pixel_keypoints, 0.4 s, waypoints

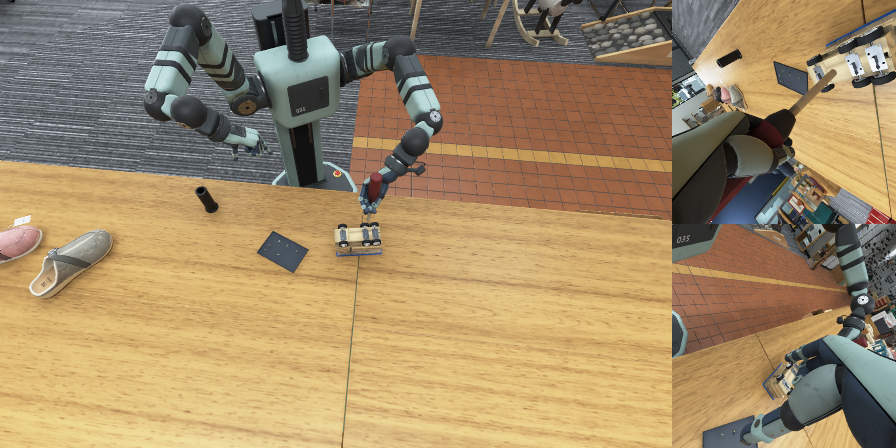R -226 -188 860, 1 49 87, 98 -20 10, 57, tips 13 -8 104, 13 87 105, 5 37 62, -9 34 55. L 103 -35 850, -9 100 -2, 87 7 -49, 0, tips 15 -51 100, 17 -65 105, 3 -36 103, -10 -49 102. Base. Camera 983, -1 -49 -87

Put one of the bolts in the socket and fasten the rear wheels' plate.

R405378525407423528426425517t500518487i500487491m500499500r500500499 L541412499541479500534479500t502474482i500508499m502510495r500499500 B500500500
